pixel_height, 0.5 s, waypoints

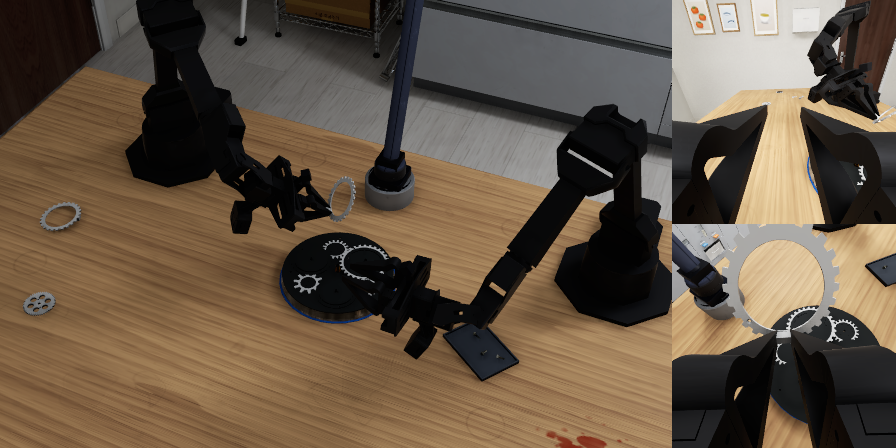R -38 1099 1220, 72 67 21, 21 7 -97, 11. L 12 1029 991, -91 -1 41, 41 10 91, 30. Camera 1231, -1 68 73, 100 1 0

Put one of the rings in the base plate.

R301224087502507567490 L352274202500500500500
